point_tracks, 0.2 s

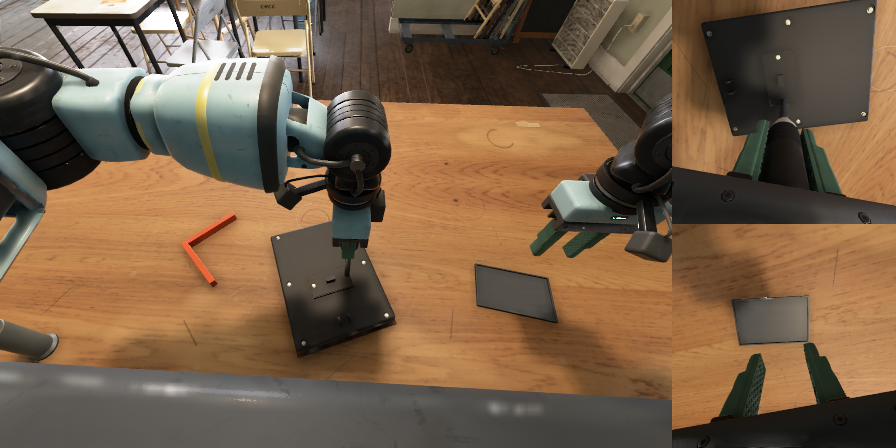R 337 37 438, 0 59 81, -100 -4 3, 40. L 21 30 471, 0 59 81, 4 -81 59, 31. Base. Head 3 54. Camera 557, 0 -59 -81
0: (616.6, 194.1, 0.341)
1: (574.7, 247.7, 0.437)
2: (534.5, 245.8, 0.439)
10: (350.9, 191.9, 0.374)
11: (347.7, 228.5, 0.486)
12: (347.2, 254.4, 0.456)
base: (0.000, 0.000, 0.000)
head: (0.051, 0.941)

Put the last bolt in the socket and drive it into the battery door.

0: (616.7, 194.1, 0.341)
1: (574.8, 247.7, 0.437)
2: (534.5, 245.9, 0.439)
10: (350.6, 192.7, 0.375)
11: (347.5, 236.4, 0.478)
12: (347.3, 247.0, 0.466)
